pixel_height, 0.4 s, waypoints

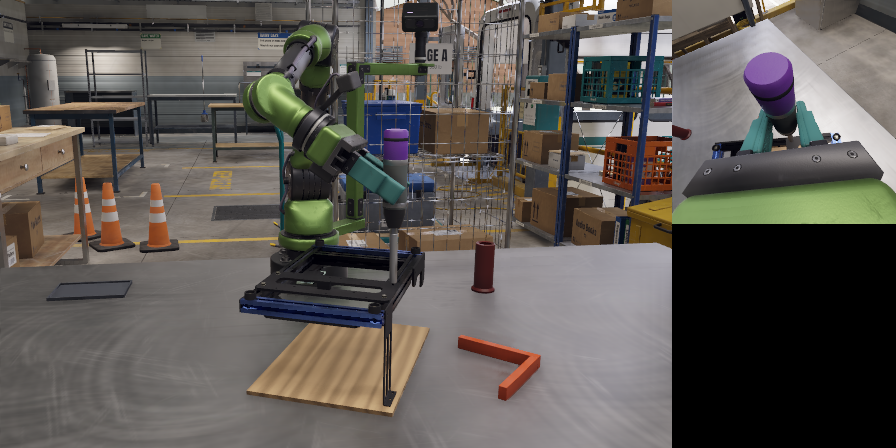R 81 150 868, 80 55 -23, -26 -3 -97, 35. Camera 431, 0 22 97, 100 0 0

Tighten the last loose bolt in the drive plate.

R395193274501500500491
